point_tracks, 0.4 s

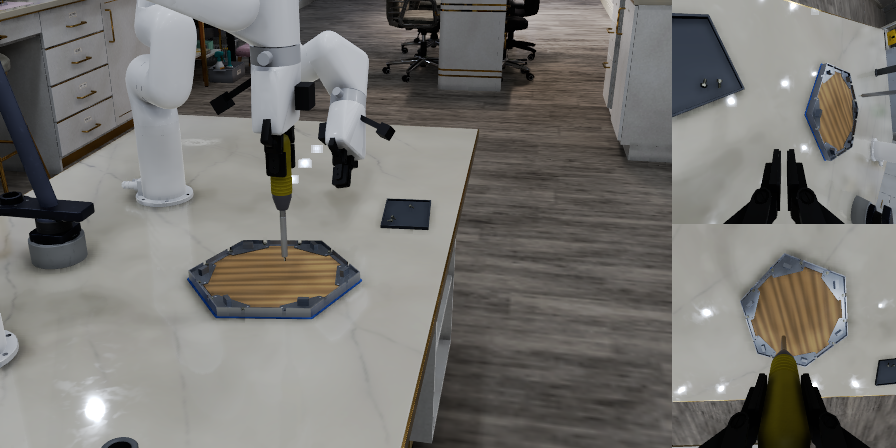R -87 -105 1220, 2 92 40, 26 -39 88, 34. L 12 -100 1567, -8 94 -34, -47 -34 -82, 6. Camera 620, -2 -92 -39
0: (275.8, 80.5, 1.173)
1: (273.8, 161.5, 1.196)
2: (285.1, 150.8, 1.244)
10: (345.4, 120.6, 1.608)
11: (337.9, 171.1, 1.557)
12: (343.9, 176.1, 1.578)

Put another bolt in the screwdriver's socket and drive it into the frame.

0: (274.7, 104.5, 1.111)
1: (276.7, 185.5, 1.150)
2: (281.4, 180.9, 1.168)
10: (358.9, 114.9, 1.596)
11: (360.4, 169.3, 1.559)
12: (357.2, 172.9, 1.586)
